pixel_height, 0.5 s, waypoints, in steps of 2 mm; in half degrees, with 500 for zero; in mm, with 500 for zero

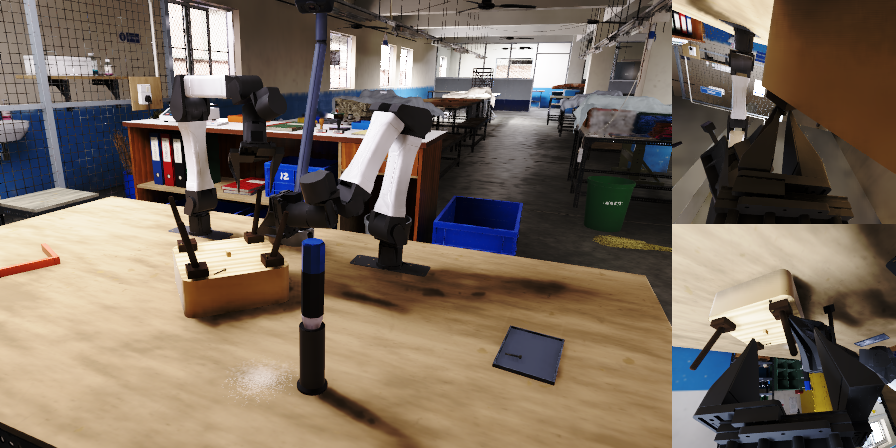R -197 266 1127, 8 87 -48, 96 5 26, 74. L -168 352 1048, -88 12 46, -46 3 -89, 11. Camera 1220, 0 30 95, 100 -2 0

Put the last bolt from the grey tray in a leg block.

R254187477 L282186495527450472505
